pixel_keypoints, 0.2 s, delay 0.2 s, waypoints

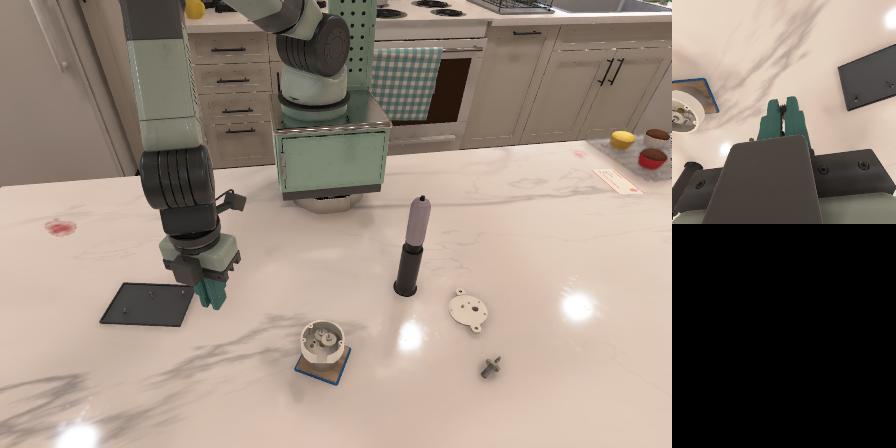R -194 116 606, -2 77 64, -97 -18 19, 8. Camera 596, 2 -77 -63

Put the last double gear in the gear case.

R417539472432622483419625469
